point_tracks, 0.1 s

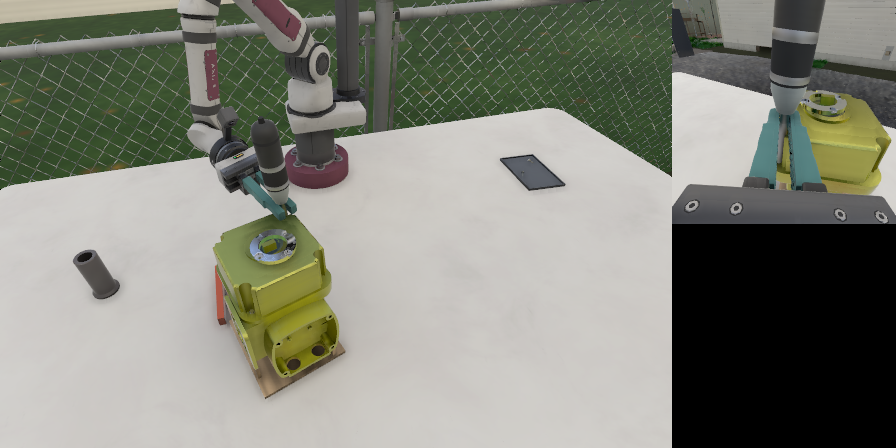R -79 -24 574, 64 59 -49, -77 48 -42, 10. Camera 561, -4 -76 -65
0: (242.0, 167.0, 0.633)
1: (290.9, 203.1, 0.580)
2: (274.8, 212.2, 0.568)

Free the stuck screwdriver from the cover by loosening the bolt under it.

0: (233.6, 171.7, 0.624)
1: (287.6, 205.0, 0.577)
2: (277.8, 211.8, 0.567)
